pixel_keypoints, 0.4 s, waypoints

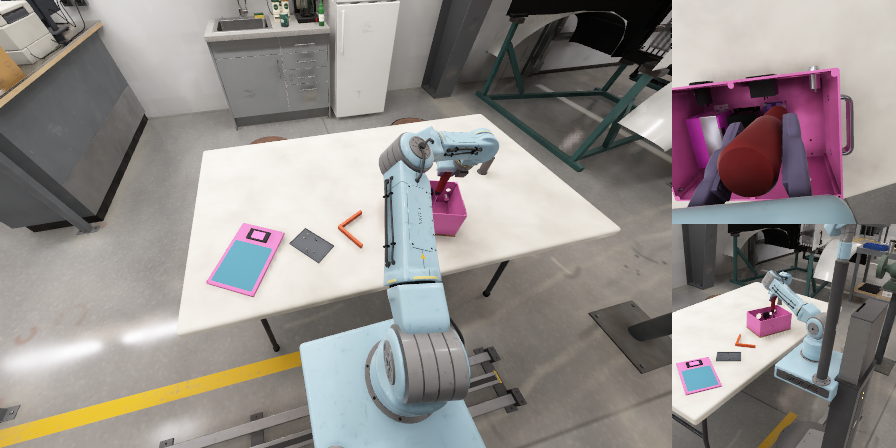R 428 -188 929, 0 23 97, 100 3 -1, 34. Base. Camera 1567, 0 -63 -78

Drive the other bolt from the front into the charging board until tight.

R630397493611421494616422494 B500500500
